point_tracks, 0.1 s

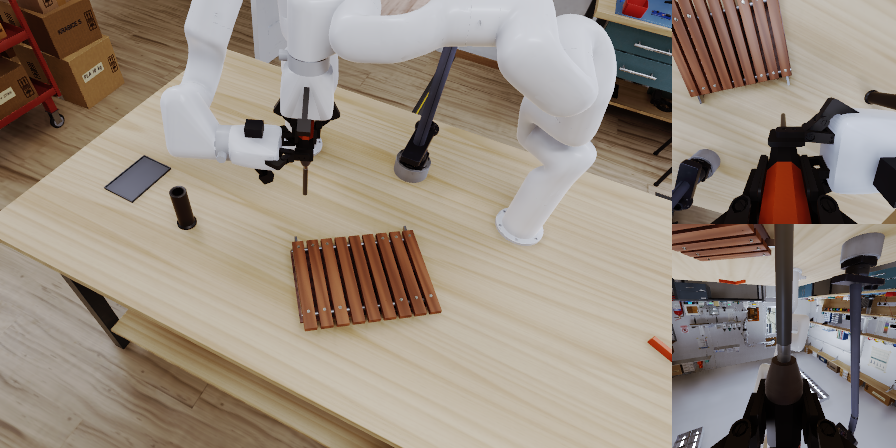R -72 -162 940, 100 6 4, 3 -78 63, 30. L -61 -193 901, -8 62 78, -100 -7 -5, 30. Camera 887, 8 -62 -78
0: (245.3, 143.4, 0.935)
1: (300.5, 155.4, 0.924)
2: (302.2, 139.7, 0.956)
10: (307.0, 78.2, 0.807)
11: (293.1, 128.2, 0.900)
12: (317.6, 130.1, 0.903)

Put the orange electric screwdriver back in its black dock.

0: (245.3, 143.4, 0.935)
1: (301.0, 150.5, 0.934)
2: (301.7, 144.3, 0.946)
10: (307.0, 77.9, 0.807)
11: (300.5, 128.5, 0.900)
12: (310.2, 129.3, 0.901)
